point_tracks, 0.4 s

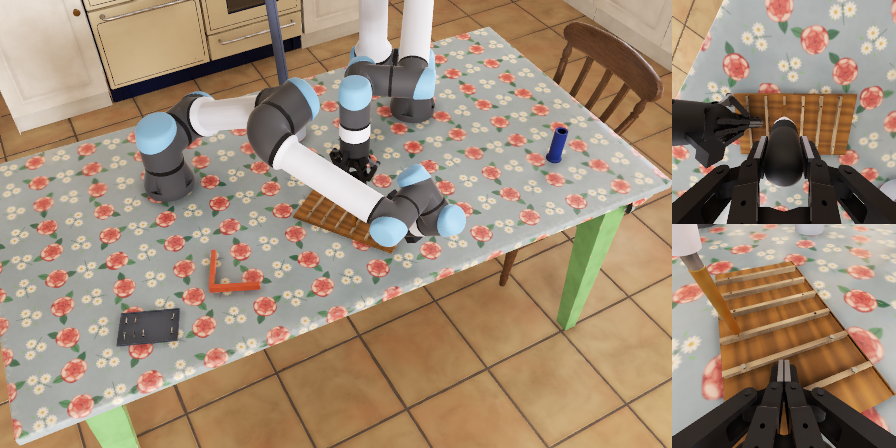R 137 0 1850, -51 3 86, 73 -51 45, 0. L 48 -115 1732, 2 69 72, -89 -31 32, 36. Camera 2151, -1 -68 -73
0: (410.5, 221.7, 1.747)
1: (381.6, 224.9, 1.845)
2: (386.6, 221.3, 1.854)
10: (353.7, 142.8, 1.646)
11: (344.0, 175.7, 1.741)
12: (363.2, 181.9, 1.723)

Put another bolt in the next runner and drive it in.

0: (410.2, 222.6, 1.750)
1: (381.5, 225.9, 1.848)
2: (386.5, 222.2, 1.857)
10: (353.6, 144.7, 1.649)
11: (345.6, 177.7, 1.743)
12: (361.6, 182.9, 1.728)
